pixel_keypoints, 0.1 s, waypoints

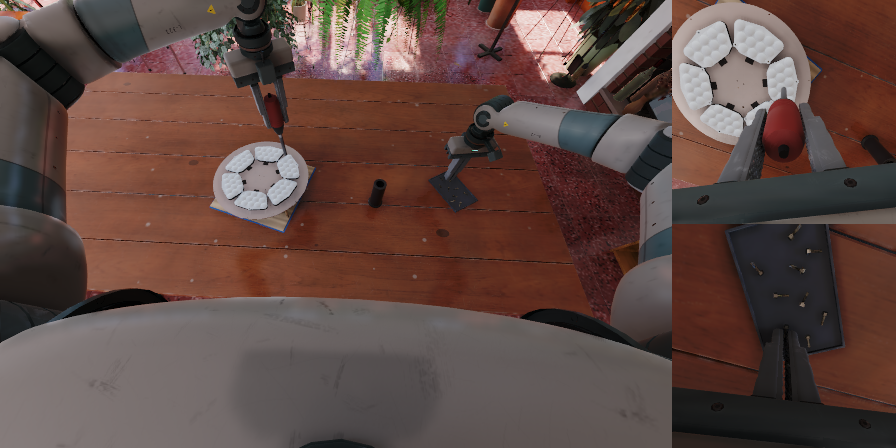R 400 -169 844, 0 43 90, -100 8 -4, 4. L -156 -272 624, 0 43 90, 89 -41 20, 37. Base. Camera 705, 0 -43 -90

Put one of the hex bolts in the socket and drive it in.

R629392499617427499608428499 L427273496444339491436344503 B500499500
